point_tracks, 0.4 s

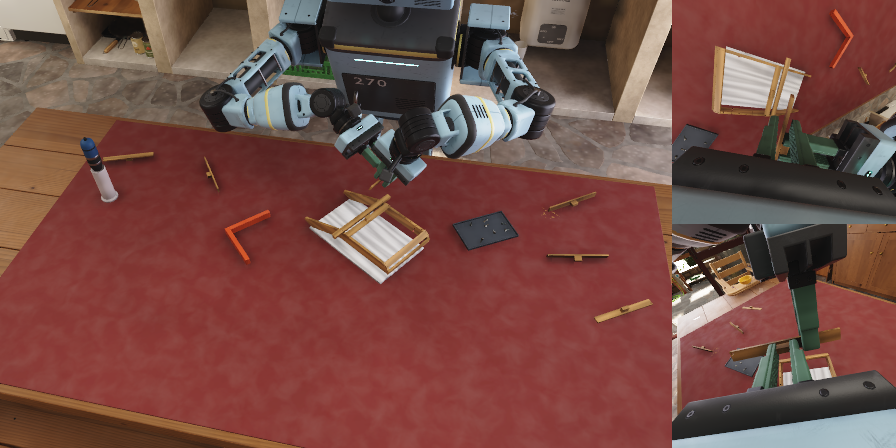R 119 -135 1427, 67 74 -11, -69 55 -47, 17. L 109 -106 1402, -28 39 88, -67 -73 11, 17. Base. Camera 1241, -3 -67 -74
0: (351.6, 128.4, 1.440)
1: (390.9, 161.4, 1.436)
2: (380.8, 169.4, 1.419)
10: (401.8, 150.9, 1.296)
11: (376.8, 170.9, 1.404)
12: (387.8, 182.5, 1.400)
base: (0.000, 0.000, 0.000)

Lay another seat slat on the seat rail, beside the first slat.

0: (351.6, 128.3, 1.441)
1: (390.0, 162.0, 1.435)
2: (381.8, 168.5, 1.421)
10: (402.3, 149.9, 1.292)
11: (375.3, 168.0, 1.401)
12: (390.1, 183.6, 1.395)
